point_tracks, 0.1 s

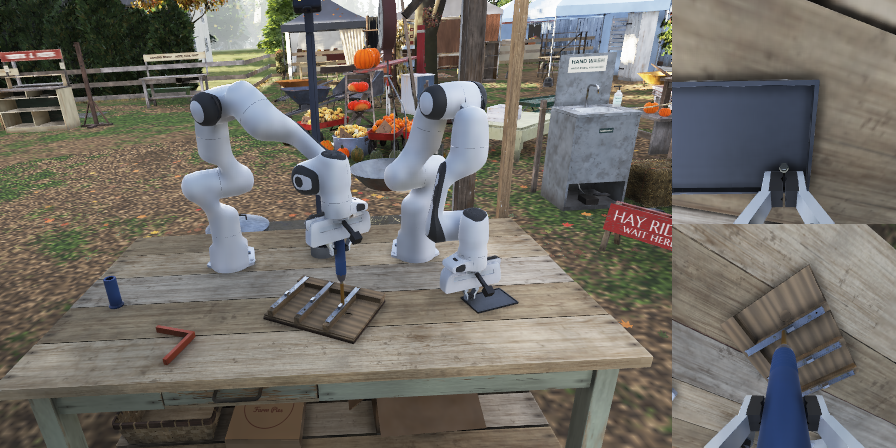R 11 72 1326, 6 93 37, -86 24 -45, 32. L 427 229 1447, 5 93 37, -95 16 -26, 2. Camera 798, -5 -92 -38
0: (336.2, 209.2, 1.282)
1: (346.3, 245.3, 1.338)
2: (331.1, 250.0, 1.314)
10: (470.8, 260.9, 1.403)
11: (465.6, 295.1, 1.445)
12: (471.5, 293.7, 1.450)

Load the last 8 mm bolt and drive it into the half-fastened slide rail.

0: (336.2, 210.3, 1.283)
1: (341.5, 247.7, 1.332)
2: (335.7, 249.5, 1.323)
10: (470.8, 260.9, 1.403)
11: (465.8, 295.0, 1.445)
12: (471.3, 293.8, 1.450)
